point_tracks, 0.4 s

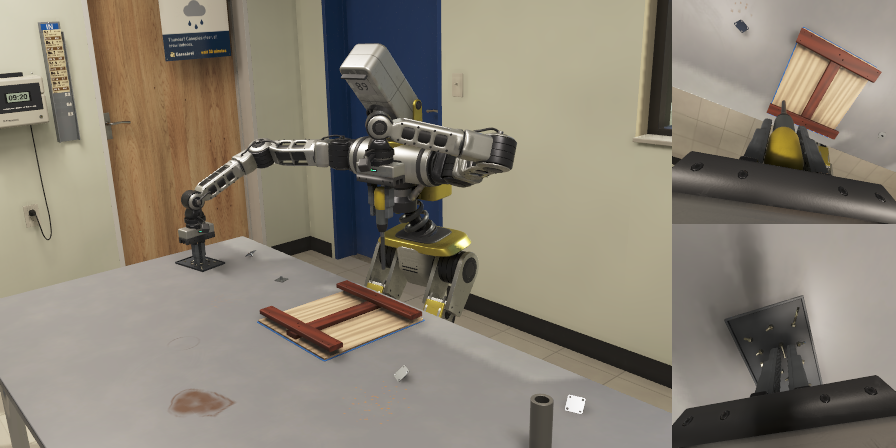R -454 122 2312, 5 96 28, -70 24 -68, 11. L 110 -30 1670, 5 96 29, -75 -16 65, 34. Base. Camera 1529, -5 -96 -29
0: (194.9, 225.3, 2.278)
1: (202.6, 258.5, 2.322)
2: (195.0, 261.0, 2.302)
10: (379.2, 161.7, 1.635)
11: (371.7, 208.9, 1.687)
12: (389.6, 212.3, 1.652)
base: (0.000, 0.000, 0.000)

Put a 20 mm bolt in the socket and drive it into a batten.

0: (195.1, 226.1, 2.280)
1: (202.4, 259.4, 2.323)
2: (195.7, 261.6, 2.304)
10: (379.2, 161.4, 1.635)
11: (373.3, 208.9, 1.684)
12: (387.9, 211.7, 1.655)
